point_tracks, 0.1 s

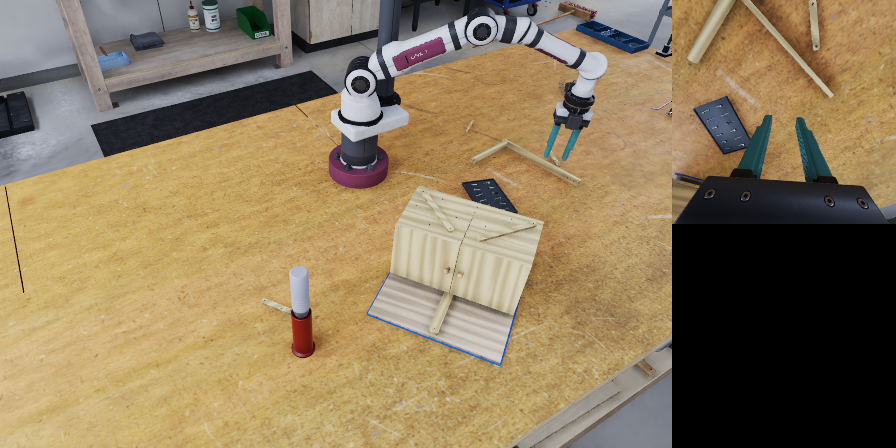R 582 -185 1359, -6 74 67, 97 20 -13, 34. Camera 880, 1 -74 -67
0: (572.0, 112.8, 1.279)
1: (544.7, 151.2, 1.363)
2: (565.8, 154.8, 1.356)

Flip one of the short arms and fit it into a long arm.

0: (571.4, 110.3, 1.322)
1: (546.8, 148.5, 1.405)
2: (567.2, 150.1, 1.401)
